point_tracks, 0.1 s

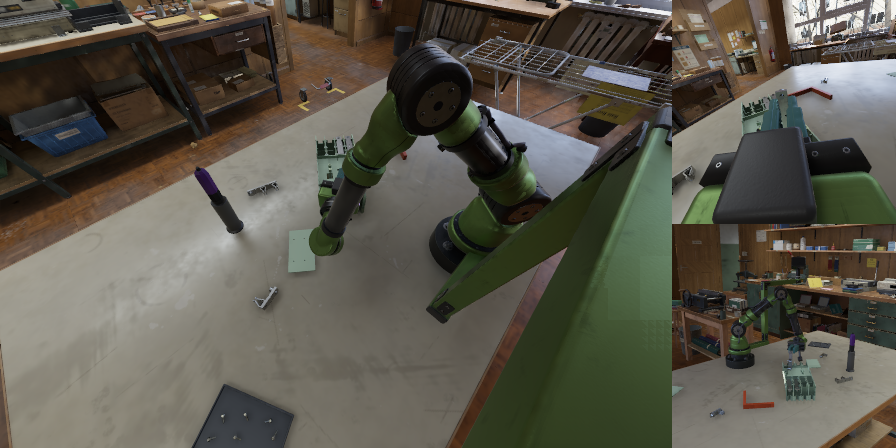R 34 -144 582, 25 -83 51, 97 20 -15, 13. Camera 536, 0 -58 -81
0: (336.8, 203.8, 0.521)
1: (342.0, 166.6, 0.585)
2: (354.3, 168.7, 0.580)

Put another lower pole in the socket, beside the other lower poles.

0: (336.8, 202.7, 0.523)
1: (342.0, 165.8, 0.586)
2: (354.3, 167.9, 0.581)
